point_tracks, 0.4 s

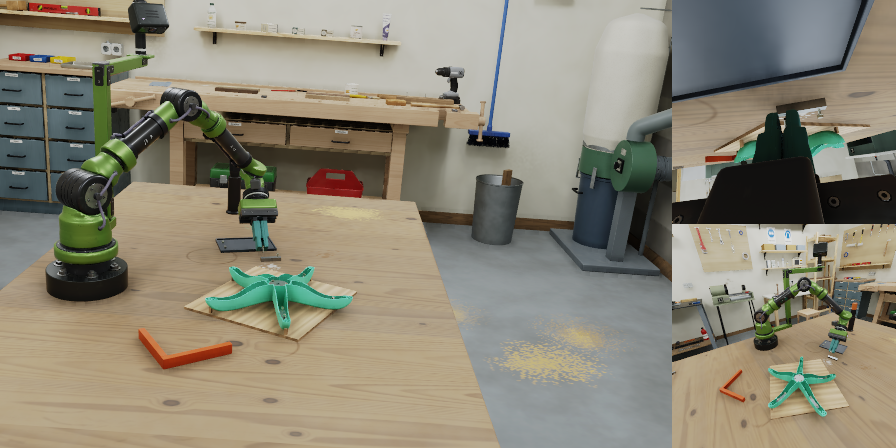R -189 53 1764, 15 90 -42, 95 -2 30, 6. Camera 626, 7 -95 -30
0: (255.9, 202.4, 1.814)
1: (255.8, 244.1, 1.760)
2: (265.9, 243.7, 1.768)

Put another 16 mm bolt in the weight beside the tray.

0: (256.6, 206.4, 1.803)
1: (257.7, 248.3, 1.750)
2: (265.5, 248.1, 1.756)
